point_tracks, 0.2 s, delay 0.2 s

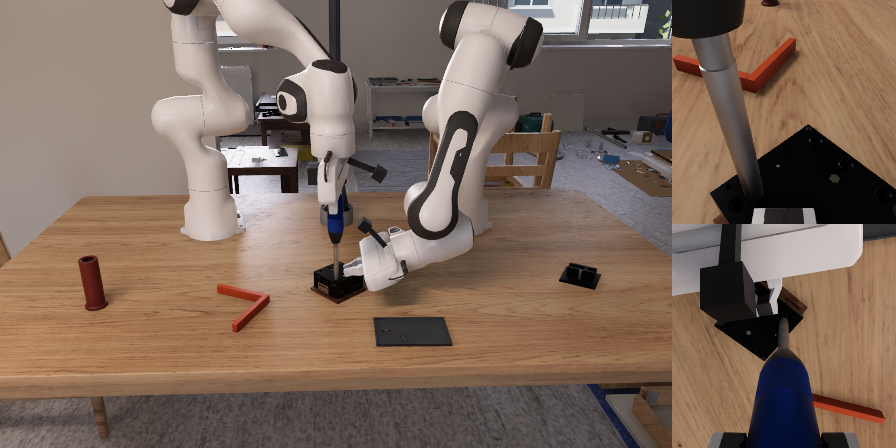R -2 -44 1155, 4 91 41, -14 41 -90, 34. L 29 103 1242, -95 31 10, -2 -38 92, 0. Camera 631, 0 -92 -38
0: (332.0, 146.5, 1.105)
1: (335.9, 197.1, 1.179)
2: (332.3, 207.0, 1.130)
10: (399.1, 252.7, 1.230)
11: (347.9, 266.7, 1.251)
12: (348.3, 270.8, 1.233)

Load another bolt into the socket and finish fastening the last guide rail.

0: (331.6, 135.8, 1.098)
1: (334.5, 190.4, 1.156)
2: (333.2, 193.9, 1.138)
10: (399.3, 253.9, 1.231)
11: (348.3, 268.4, 1.252)
12: (348.7, 272.5, 1.233)
